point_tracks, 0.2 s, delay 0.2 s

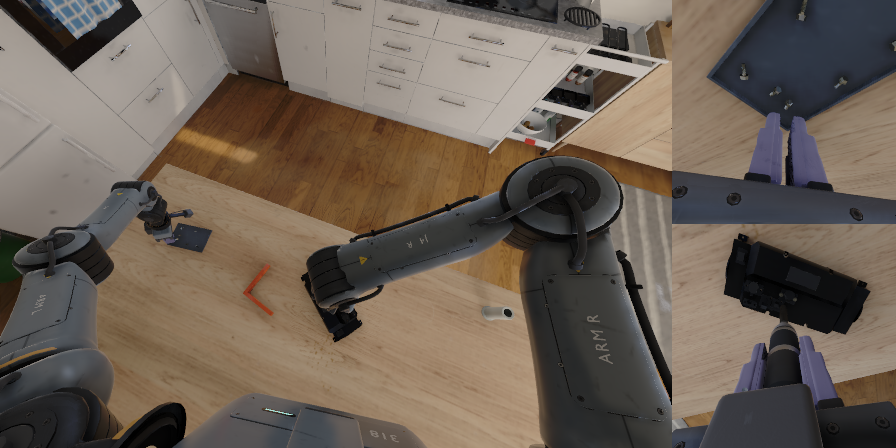R 6 197 612, 2 38 92, -87 -45 21, 30. L -645 55 867, -34 48 81, 38 85 -35, 11. Base. Head 10 68. Camera 857, 0 -38 -93
0: (336.3, 290.6, 0.501)
1: (345.1, 299.9, 0.607)
2: (329.0, 290.4, 0.617)
10: (159.3, 222.0, 0.770)
11: (168.9, 240.7, 0.861)
12: (167.9, 233.7, 0.872)
base: (0.000, 0.000, 0.000)
head: (0.176, 1.185)

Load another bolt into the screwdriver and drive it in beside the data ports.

0: (336.4, 290.5, 0.500)
1: (340.5, 297.0, 0.609)
2: (333.8, 293.1, 0.613)
10: (161.3, 223.1, 0.782)
11: (171.0, 241.6, 0.873)
12: (169.9, 234.7, 0.884)
head: (0.179, 1.186)
